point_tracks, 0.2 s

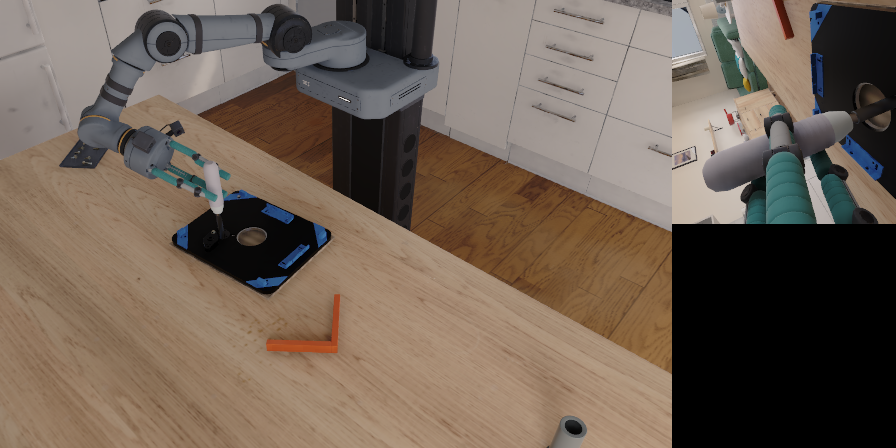R -247 -76 1245, 89 45 -11, -41 88 25, 45. Base. Camera 1651, 0 -77 -64
0: (168.1, 161.7, 1.258)
1: (222.8, 172.9, 1.237)
2: (211.7, 200.4, 1.253)
base: (0.000, 0.000, 0.000)

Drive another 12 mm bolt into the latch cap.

0: (169.0, 164.1, 1.261)
1: (222.5, 178.7, 1.243)
2: (213.7, 200.0, 1.256)
